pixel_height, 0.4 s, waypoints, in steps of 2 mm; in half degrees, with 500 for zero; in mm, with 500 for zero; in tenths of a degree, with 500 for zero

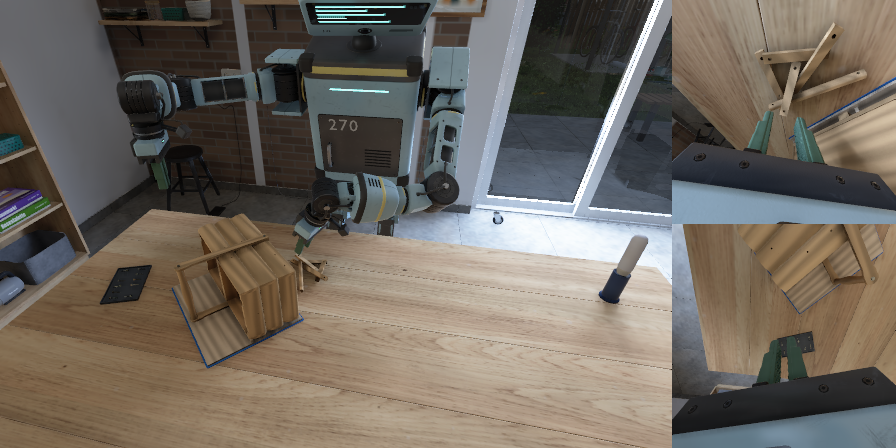R -434 406 823, 0 100 0, 16 0 -99, 10. L -99 630 855, -34 92 21, -51 0 -86, 30. Base. Camera 1468, 0 54 84, 100 0 0

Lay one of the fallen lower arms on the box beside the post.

R163182531500500500500 L300249411500500500498
